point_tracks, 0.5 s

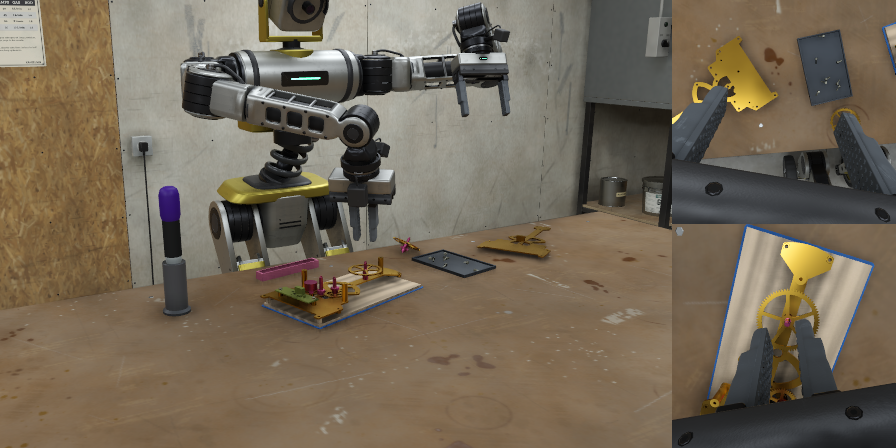R 53 17 1276, 7 87 48, 96 6 -26, 19. L 319 -243 1485, 10 98 -17, -97 6 -22, 83. Base. Camera 450, -1 -97 -25
0: (360.4, 172.9, 1.218)
1: (353.6, 231.5, 1.281)
2: (374.6, 232.9, 1.271)
10: (476.9, 56.2, 1.505)
11: (462.0, 109.6, 1.473)
12: (506.7, 108.5, 1.496)
base: (0.000, 0.000, 0.000)

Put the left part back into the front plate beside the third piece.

0: (360.3, 171.5, 1.217)
1: (343.1, 229.6, 1.286)
2: (385.4, 232.4, 1.265)
base: (0.000, 0.000, -0.001)
